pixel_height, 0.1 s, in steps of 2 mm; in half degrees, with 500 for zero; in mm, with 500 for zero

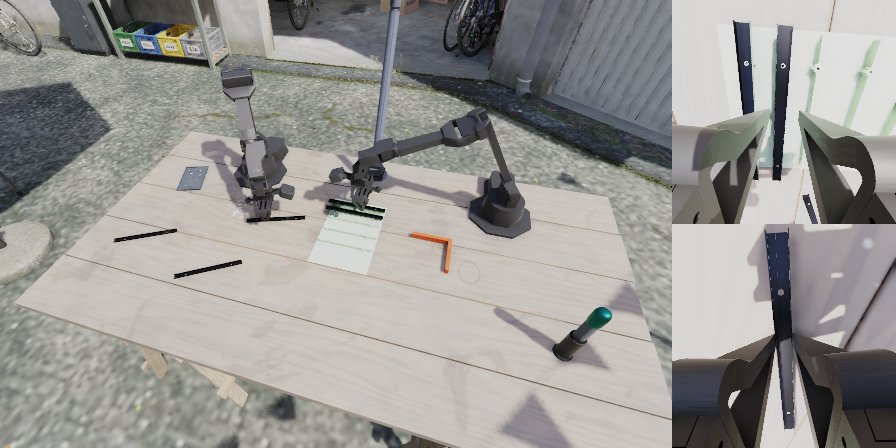R -277 910 885, 0 100 0, -4 0 100, 14. L 65 862 885, 0 100 0, -30 0 -95, 26. Camera 1683, -2 73 68, 100 3 0

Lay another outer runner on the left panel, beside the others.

R266216388500500500498 L362206410502498499519
